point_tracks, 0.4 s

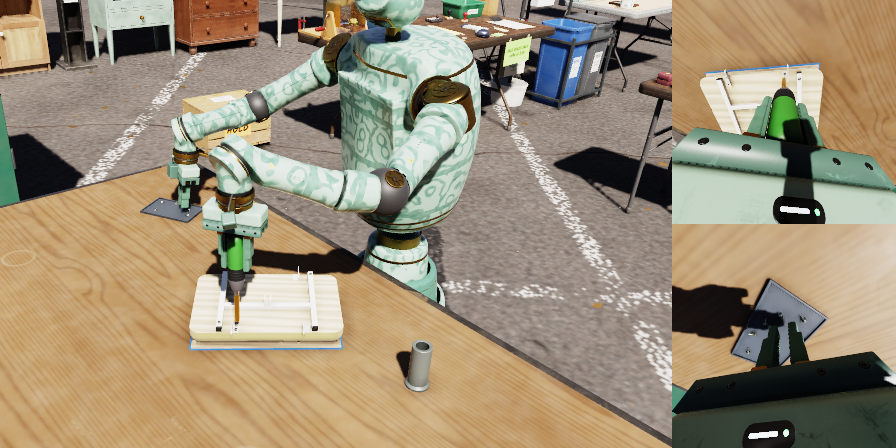R -419 -61 1815, -15 89 42, 45 44 -77, 14. L -189 72 1249, -6 88 47, -97 -15 17, 33. Base. Camera 849, 6 -88 -47
0: (184.7, 160.0, 1.764)
1: (180.9, 198.3, 1.828)
2: (184.3, 203.4, 1.802)
10: (234.4, 204.4, 1.193)
11: (222.0, 258.9, 1.254)
12: (248.7, 263.5, 1.245)
base: (0.000, 0.000, 0.000)

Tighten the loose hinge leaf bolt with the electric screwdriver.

0: (184.8, 160.1, 1.764)
1: (181.0, 198.4, 1.828)
2: (184.3, 203.4, 1.802)
10: (234.6, 203.9, 1.191)
11: (224.6, 259.0, 1.251)
12: (246.3, 262.8, 1.243)
